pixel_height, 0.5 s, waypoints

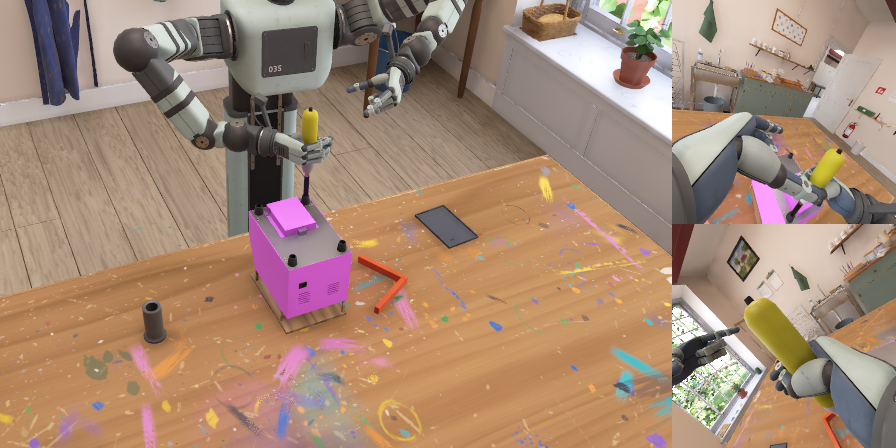R 44 877 1361, 94 -4 35, 35 0 -94, 0, tips 11 48 96, 17 37 103, 4 32 100, -10 37 100. L 103 787 1383, -88 33 -34, -36 0 93, 60, tips 13 10 103, 13 -87 105, 5 -37 62, -8 -34 56. Base. Camera 1218, 4 63 78, 100 -7 0

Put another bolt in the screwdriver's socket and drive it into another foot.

R328140340500500500501t505516490i498485492m500499499r501498500 L359100430t500500500i500498500r500500500 B500500500
